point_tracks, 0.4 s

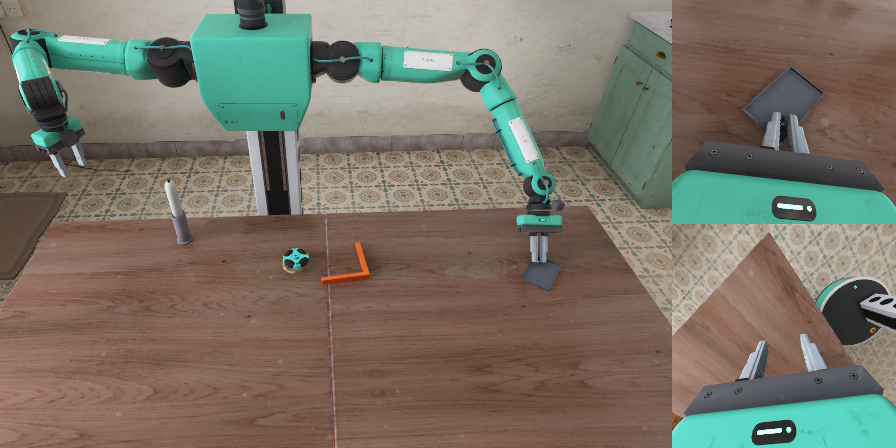R -702 -154 1289, 0 75 66, 43 -59 68, 48. L 575 97 1370, -2 100 -5, -100 -2 3, 12. Base. Camera 989, 0 -76 -65
0: (54.4, 125.4, 1.210)
1: (61.1, 172.0, 1.266)
2: (81.6, 158.9, 1.312)
10: (538.0, 214.8, 1.376)
11: (532.2, 257.0, 1.371)
12: (543.7, 257.2, 1.370)
base: (0.000, 0.000, 0.000)

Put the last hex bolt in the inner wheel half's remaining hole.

0: (54.3, 125.4, 1.210)
1: (61.1, 172.0, 1.266)
2: (81.7, 158.8, 1.312)
10: (537.7, 215.3, 1.377)
11: (534.1, 257.5, 1.371)
12: (541.2, 257.6, 1.371)
